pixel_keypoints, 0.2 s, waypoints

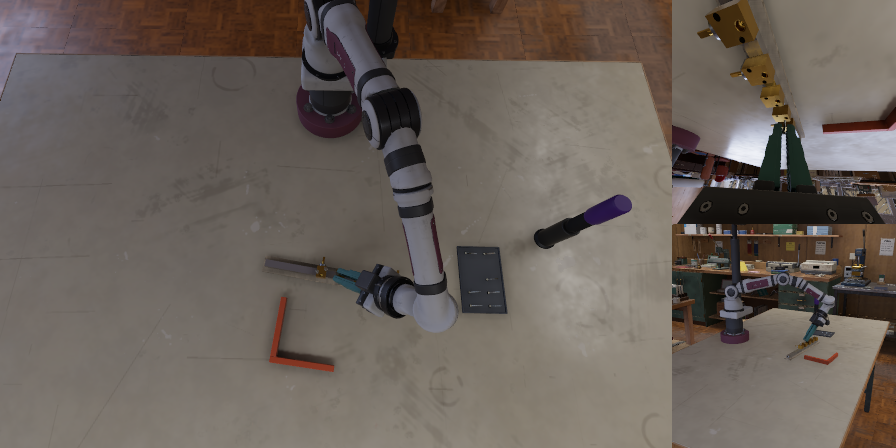R 11 107 718, -56 -8 82, -50 83 -26, 6. Camera 781, 1 -30 -95

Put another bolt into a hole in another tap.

R542597509506570507501583509
